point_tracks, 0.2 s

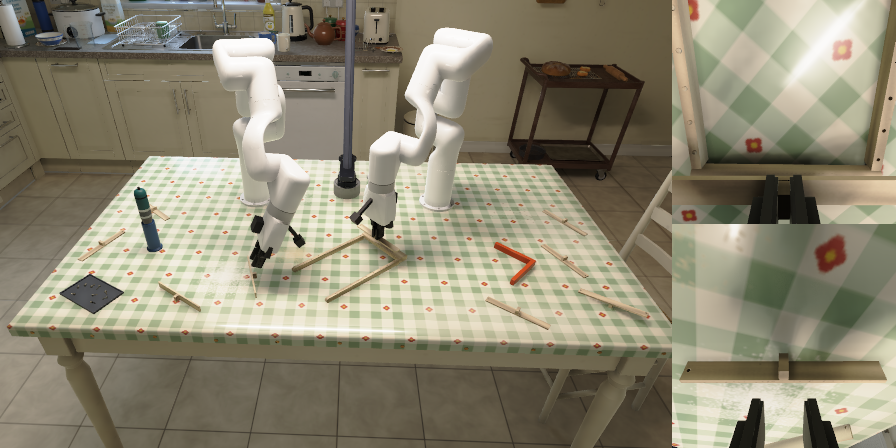R -219 92 1303, -44 80 40, 28 54 -79, 24. L 128 19 1393, 0 82 57, -63 -44 64, 7. Camera 891, 1 -82 -57
0: (274.1, 221.4, 1.255)
1: (256.4, 250.9, 1.320)
2: (258.7, 260.3, 1.285)
10: (379.5, 195.4, 1.325)
11: (374.2, 227.3, 1.402)
12: (380.3, 231.3, 1.385)

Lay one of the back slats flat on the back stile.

10: (379.1, 199.6, 1.338)
11: (374.6, 231.8, 1.412)
12: (379.1, 234.7, 1.399)
